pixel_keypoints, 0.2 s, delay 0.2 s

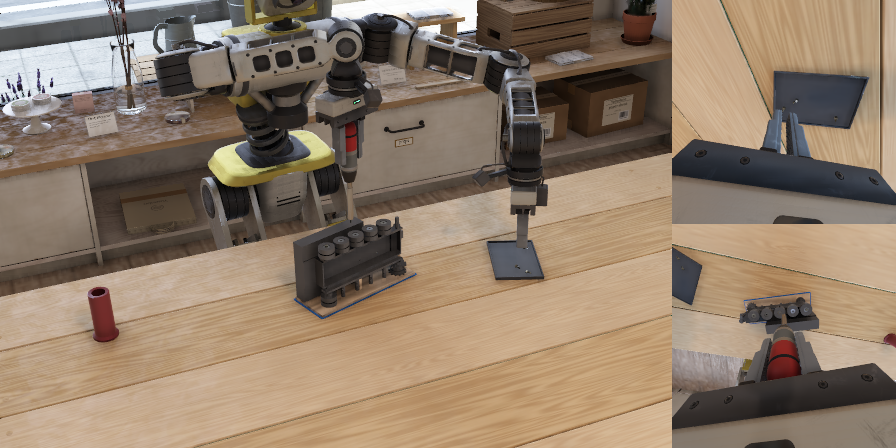R 23 -126 1685, 3 88 48, -71 36 -61, 31. L 366 31 1843, 4 93 37, 20 -37 91, 8. Base. Camera 1752, -4 -88 -47

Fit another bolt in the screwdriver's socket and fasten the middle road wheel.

R500328500509415499494426502 L681475503696548505693561503 B500500500
